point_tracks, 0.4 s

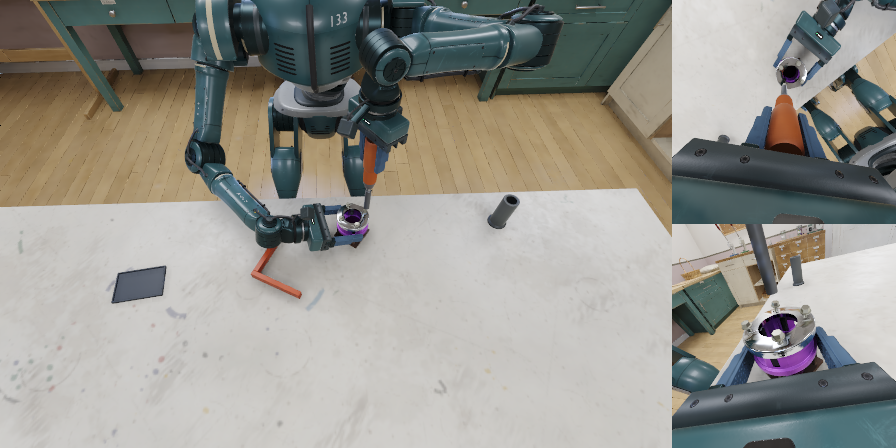R 41 -2 817, 94 -9 32, 26 80 -55, 80. L 73 -127 646, 1 55 83, -59 -67 45, 34. Base. Camera 724, -1 -56 -83
0: (305.0, 227.0, 0.779)
1: (345.7, 207.2, 0.844)
2: (357.2, 238.6, 0.790)
10: (377.5, 108.3, 0.546)
11: (362.8, 151.6, 0.658)
12: (380.3, 167.3, 0.634)
base: (0.000, 0.000, 0.000)

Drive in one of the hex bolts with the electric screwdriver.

0: (304.7, 226.9, 0.779)
1: (345.9, 208.3, 0.842)
2: (356.3, 236.6, 0.794)
10: (376.9, 110.1, 0.548)
11: (367.5, 157.8, 0.653)
12: (374.3, 163.9, 0.643)
